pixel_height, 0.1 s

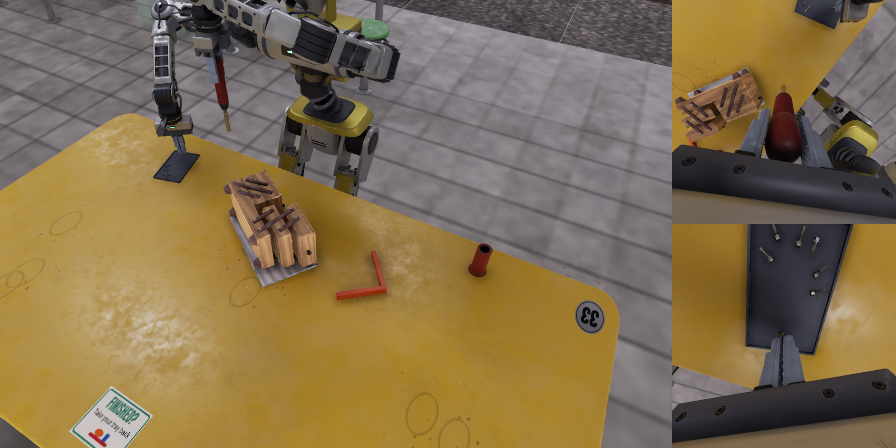R -524 974 1259, 1 100 -1, -99 1 -12, 2. L -308 611 1108, -2 100 0, 14 0 99, 34. Base. Camera 1008, 0 73 68, 100 0 0

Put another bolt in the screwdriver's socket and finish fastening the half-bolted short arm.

R183146055493491489498 L216072398500500499466 B500500500
